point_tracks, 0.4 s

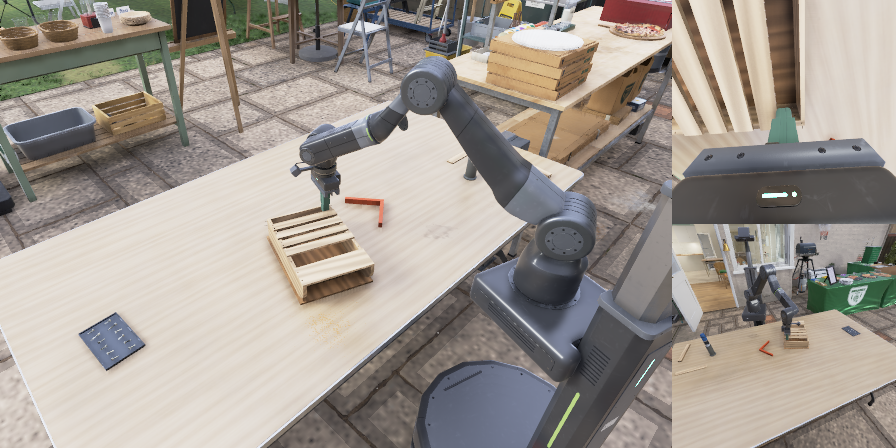R -33 -52 1378, 0 79 61, -41 -56 72, 0. Base. Camera 1645, 0 -79 -61
0: (323.7, 172.0, 1.305)
1: (325.5, 207.7, 1.371)
2: (322.9, 204.3, 1.385)
base: (0.000, 0.000, 0.000)

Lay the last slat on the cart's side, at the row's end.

0: (326.8, 161.5, 1.299)
1: (329.5, 197.8, 1.365)
2: (326.8, 194.4, 1.379)
